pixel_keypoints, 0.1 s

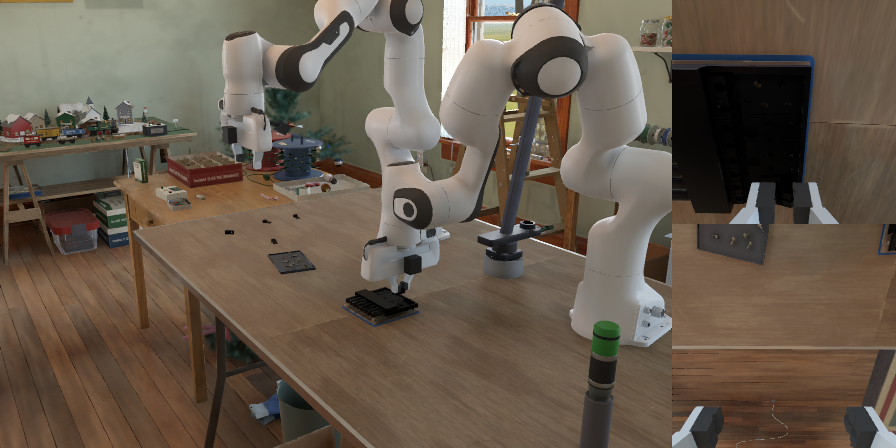R -206 -149 1545, 1 95 30, 53 25 -81, 80. L 147 140 1506, 2 96 29, 83 -17 53, 11. Camera 635, -2 -96 -30

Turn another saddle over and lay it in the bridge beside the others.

R409326500 L564518502567591501560595504
